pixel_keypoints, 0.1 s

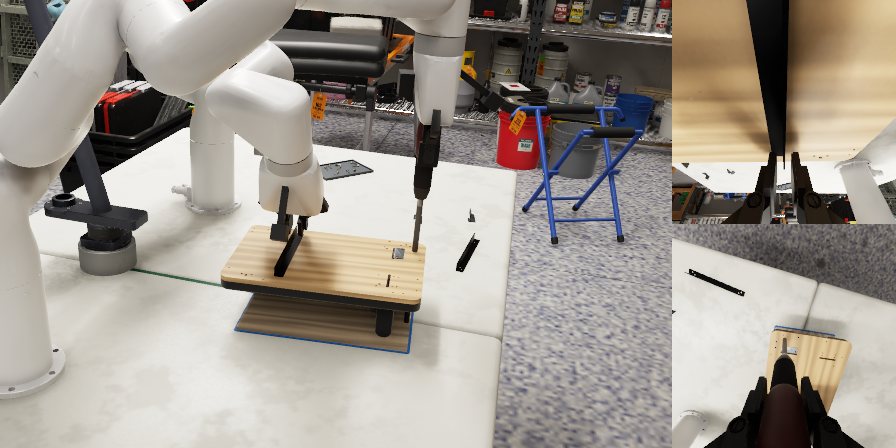R 144 -121 1110, -6 91 41, 0 41 -91, 34. L -70 -7 1194, 2 62 78, -99 -12 11, 14. Camera 610, 5 -91 -40

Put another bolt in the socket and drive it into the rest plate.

R598271500589381486591387514 L454422500450491500467495500
